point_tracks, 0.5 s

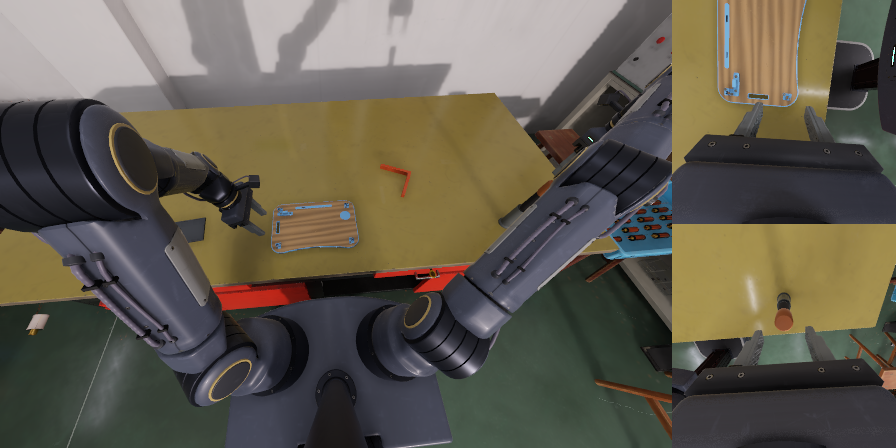R 631 -142 600, 0 50 86, 100 -8 4, 60. L -221 -6 660, 34 46 82, 9 85 -51, 60. Base. Camera 718, 0 -51 -86
0: (619.9, 131.5, 0.496)
1: (556.4, 170.8, 0.598)
2: (584.9, 168.9, 0.602)
10: (230.3, 198.7, 0.561)
11: (258.7, 232.9, 0.639)
12: (261.0, 209.9, 0.680)
base: (0.000, 0.000, 0.000)

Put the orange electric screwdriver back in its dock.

done
